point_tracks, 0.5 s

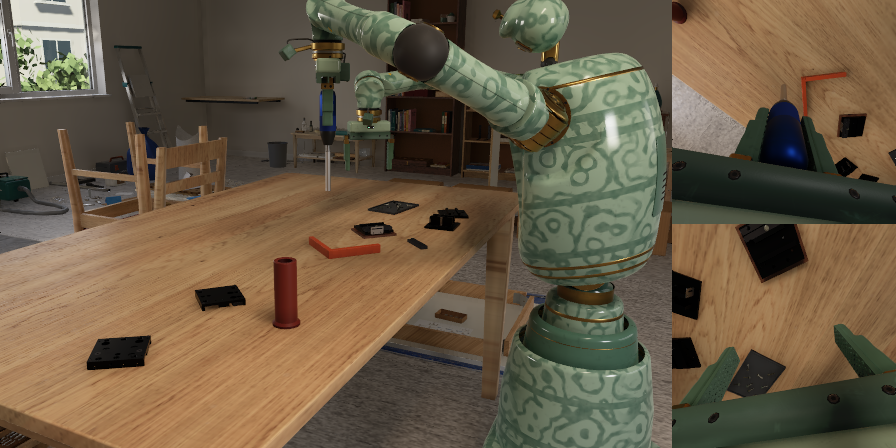R 89 -161 1692, 0 97 25, -99 4 -15, 106. L -18 -217 1274, -1 97 24, -4 -24 97, 34. Base. Camera 427, 0 -97 -25
0: (367.8, 120.4, 1.662)
1: (389.7, 163.8, 1.701)
2: (344.9, 165.0, 1.683)
10: (326.6, 58.2, 1.246)
11: (325.9, 117.2, 1.301)
12: (326.8, 119.1, 1.248)
base: (0.000, 0.000, 0.000)

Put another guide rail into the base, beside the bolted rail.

0: (367.8, 120.3, 1.662)
1: (389.7, 163.7, 1.701)
2: (345.0, 165.0, 1.683)
10: (326.4, 57.8, 1.244)
11: (326.2, 117.4, 1.283)
12: (326.5, 118.1, 1.264)
base: (0.000, 0.051, 0.000)
